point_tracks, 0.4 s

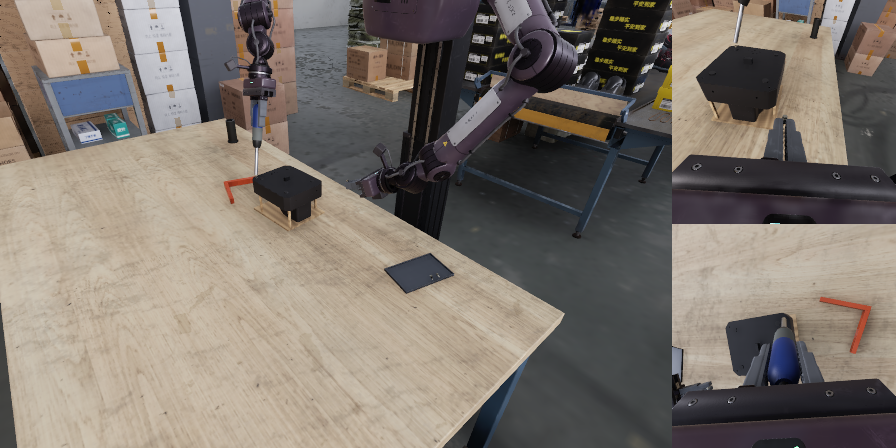R -229 -298 1111, -8 97 23, -65 -23 73, 30. L 42 -113 1088, -70 1 72, 65 -42 63, 2. Base. Camera 1394, 1 -83 -55
0: (258.5, 78.2, 1.084)
1: (261.3, 121.7, 1.093)
2: (252.8, 121.1, 1.129)
10: (382.4, 180.1, 1.002)
11: (352.0, 182.4, 1.096)
12: (347.2, 185.2, 1.081)
base: (0.000, 0.000, 0.000)

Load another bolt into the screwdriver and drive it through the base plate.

0: (256.9, 65.8, 1.023)
1: (259.9, 112.2, 1.062)
2: (256.1, 111.3, 1.075)
10: (382.4, 180.4, 1.002)
11: (352.3, 182.5, 1.096)
12: (346.9, 185.6, 1.080)
